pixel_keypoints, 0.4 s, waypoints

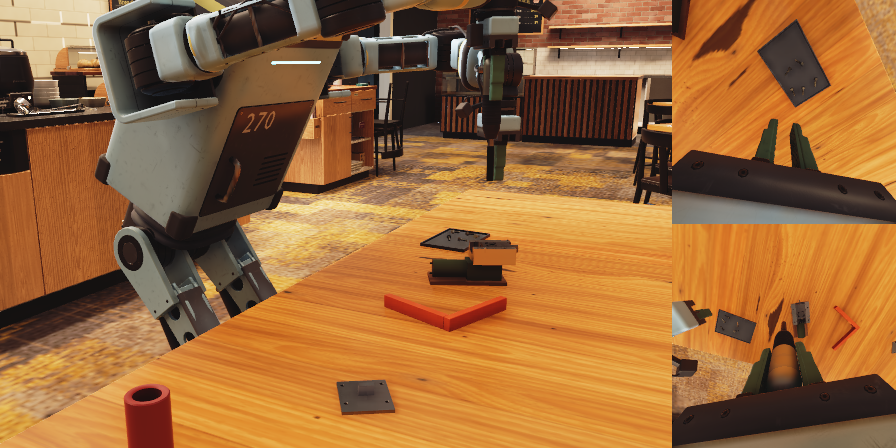R 267 -223 1131, 1 97 23, 3 23 -97, 32. L 330 -104 1372, 0 97 23, -17 -23 96, 19. Base. Camera 369, -1 -97 -24

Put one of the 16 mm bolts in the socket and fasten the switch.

R657193500652303486655303514 L633395498632478498631485498
